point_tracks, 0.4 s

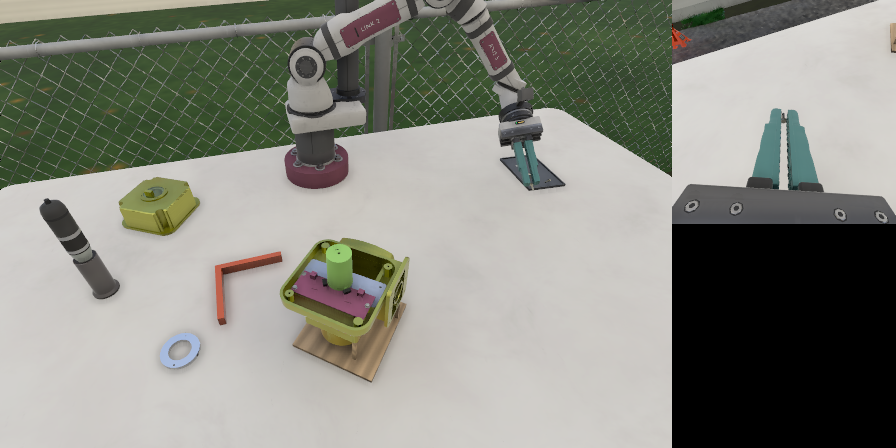R 403 -93 779, 1 93 -38, -95 12 28, 6. Camera 561, -4 -76 -65
0: (518.5, 129.8, 0.825)
1: (536.7, 177.0, 0.775)
2: (522.9, 179.0, 0.783)

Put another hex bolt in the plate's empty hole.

0: (527.3, 129.8, 0.729)
1: (517.5, 187.4, 0.705)
2: (506.2, 186.5, 0.718)
